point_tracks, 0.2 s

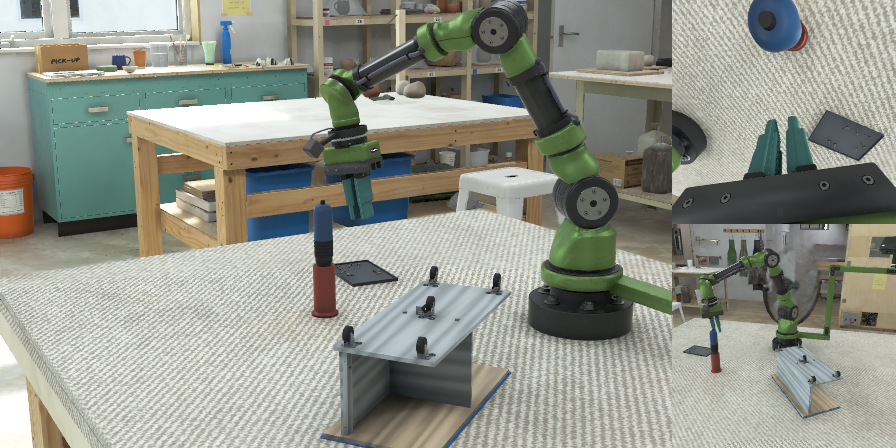R 46 -22 1711, 17 97 17, -80 3 60, 12. Camera 540, -2 -97 -23
0: (349.2, 144.4, 1.691)
1: (368.0, 210.2, 1.702)
2: (353.3, 211.0, 1.721)

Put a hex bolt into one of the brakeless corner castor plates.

0: (346.8, 155.0, 1.739)
1: (362.7, 219.7, 1.747)
2: (352.0, 218.9, 1.773)
